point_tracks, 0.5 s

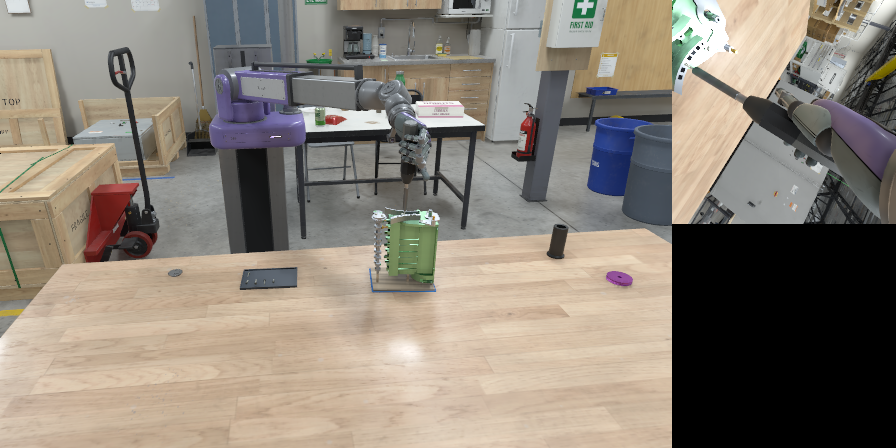R 142 -130 1038, -51 68 -52, 86 35 -38, 0, tips 65 96 79, 21 45 90, 5 36 84, -11 33 78, -28 42 74. Base. Camera 659, -1 -91 -42
0: (422.0, 132.2, 1.101)
1: (395.5, 162.5, 1.042)
2: (403.7, 165.2, 1.034)
3: (0.065, 0.096, 0.079)
4: (0.021, 0.045, 0.090)
5: (0.005, 0.036, 0.084)
6: (-0.011, 0.033, 0.078)
7: (-0.028, 0.042, 0.074)
base: (0.000, 0.000, 0.000)

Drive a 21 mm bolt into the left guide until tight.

0: (420.7, 131.9, 1.118)
1: (394.9, 159.4, 1.053)
2: (403.1, 161.7, 1.045)
3: (0.064, 0.096, 0.080)
4: (0.021, 0.043, 0.085)
5: (0.005, 0.036, 0.079)
6: (-0.011, 0.032, 0.074)
7: (-0.028, 0.042, 0.073)
